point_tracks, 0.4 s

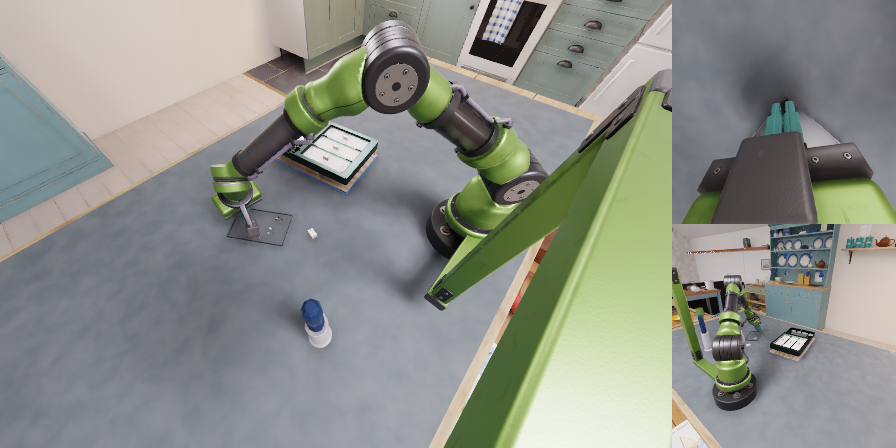R -250 -37 635, -28 21 94, 77 -54 35, 6. Camera 533, 0 -55 -84
0: (235.9, 194.4, 0.523)
1: (236.2, 211.6, 0.631)
2: (245.1, 206.5, 0.640)

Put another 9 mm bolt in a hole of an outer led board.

0: (232.3, 181.1, 0.500)
1: (234.4, 200.7, 0.609)
2: (242.9, 196.3, 0.617)
